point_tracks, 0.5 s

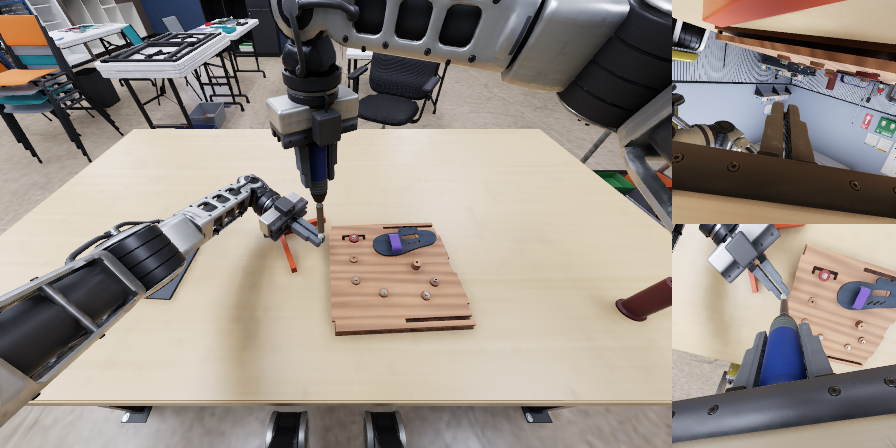R -30 -80 390, -1 67 74, 86 -37 34, 32. L -40 33 525, 81 54 -24, 57 -60 56, 4. Base. Head 0 47. Camera 1247, 0 -68 -73
0: (312.4, 95.9, 0.301)
1: (302.2, 179.0, 0.381)
2: (330.5, 169.7, 0.399)
10: (275.9, 209.4, 0.554)
11: (320.0, 234.7, 0.531)
12: (313.3, 241.6, 0.518)
base: (0.000, 0.000, 0.000)
head: (0.000, 0.819)

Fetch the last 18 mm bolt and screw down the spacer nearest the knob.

0: (312.8, 105.4, 0.315)
1: (305.8, 182.8, 0.397)
2: (327.6, 175.3, 0.411)
10: (275.8, 209.4, 0.554)
11: (319.5, 235.2, 0.531)
12: (313.8, 241.1, 0.519)
